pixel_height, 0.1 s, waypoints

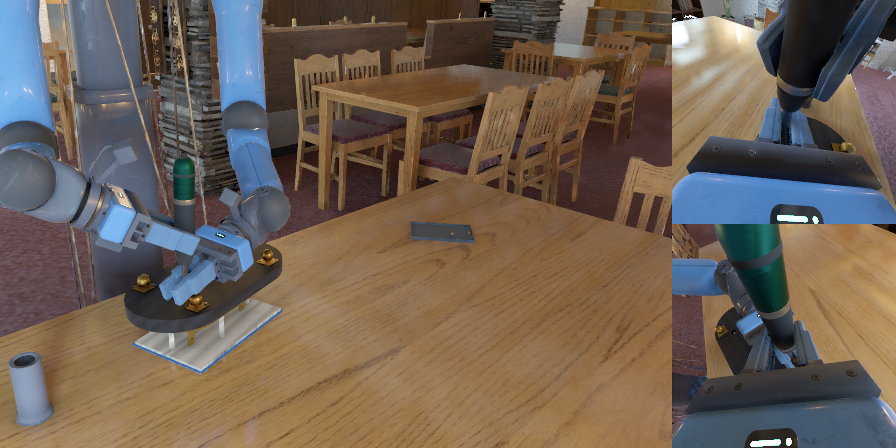R -205 357 795, 76 50 41, 46 2 -89, 30. L -219 434 778, -52 27 -81, -84 -3 54, 14. Base. Camera 573, 1 38 92, 100 -3 0

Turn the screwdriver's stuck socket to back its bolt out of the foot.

R180237217502500497470 L174290139502497498486 B500500500
